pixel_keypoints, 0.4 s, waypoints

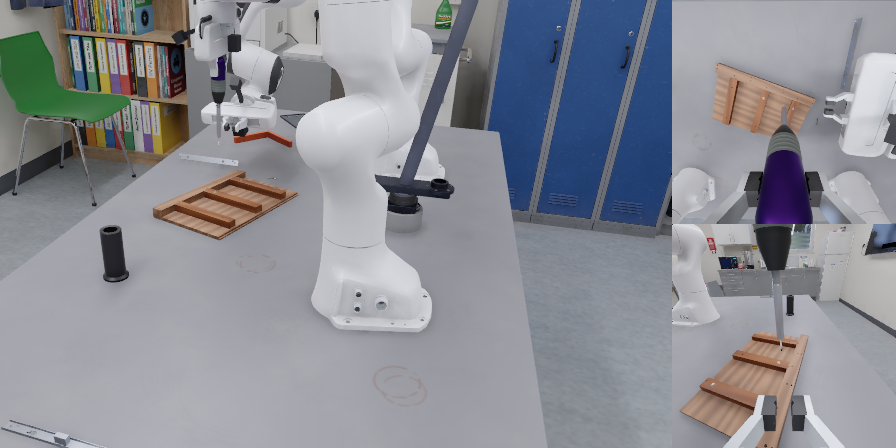R -276 -255 1612, -21 58 -79, -98 -11 17, 12. L -278 -366 1452, -5 91 42, 18 -41 90, 35. Camera 632, 5 -90 -44

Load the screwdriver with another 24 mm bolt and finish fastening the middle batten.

R426296568421341589410340590 L404228455406308447403311468
